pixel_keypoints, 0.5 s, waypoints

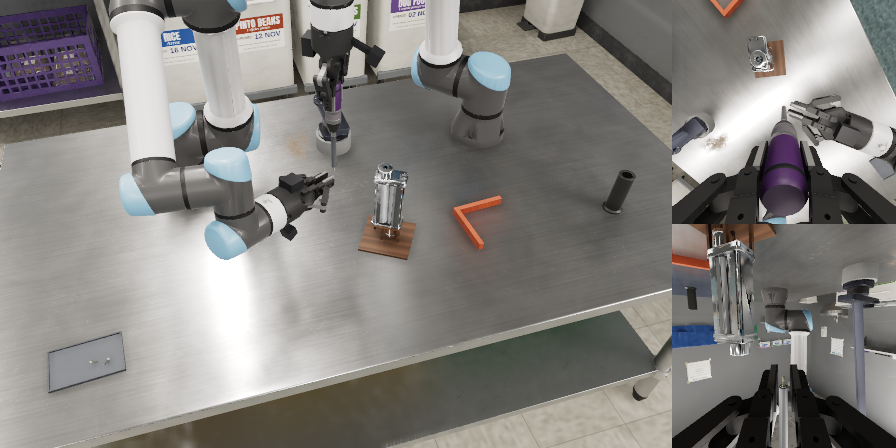R -29 -89 1234, 62 -43 65, -77 -45 44, 12. L -6 -246 1113, 1 69 72, -35 67 -65, 32. Camera 1043, -1 -70 -72

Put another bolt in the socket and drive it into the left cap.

R397505456442486472434484473 L518203501508296508526286493
